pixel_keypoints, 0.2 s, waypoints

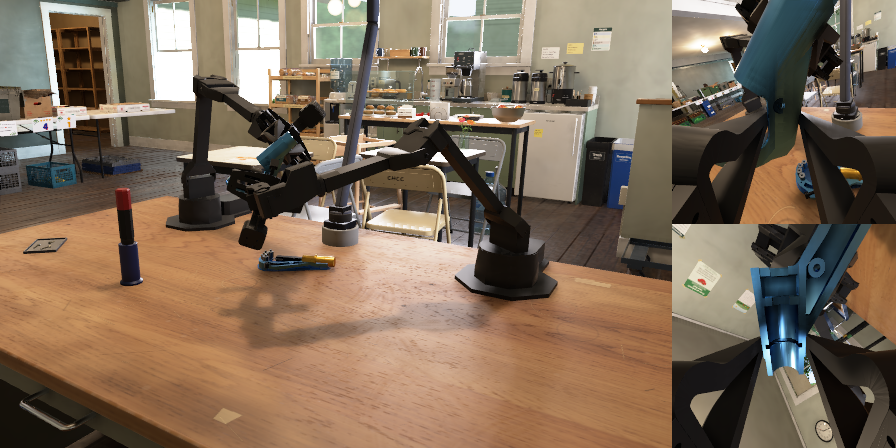R -111 -164 1170, 9 26 -96, 63 73 26, 35. L -142 -90 1171, -10 -26 96, 94 30 18, 27. Camera 450, 0 -96 -26

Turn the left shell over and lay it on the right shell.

R446372500436363498457401502 L431452500440439499423430501
